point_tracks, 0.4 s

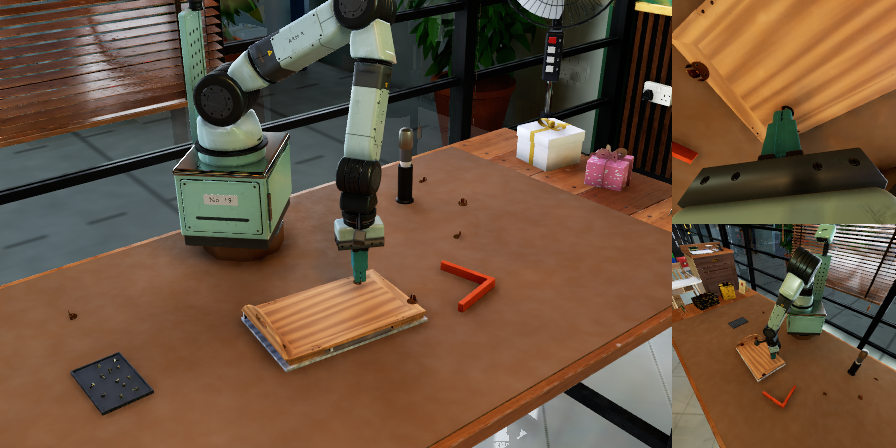R 49 105 1621, 2 89 45, -99 9 -14, 1. Camera 875, -2 -89 -45
0: (358.1, 221.8, 1.568)
1: (363.4, 272.6, 1.623)
2: (353.7, 273.6, 1.620)

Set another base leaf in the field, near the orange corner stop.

0: (365.2, 206.6, 1.595)
1: (369.8, 256.7, 1.652)
2: (361.0, 258.5, 1.646)
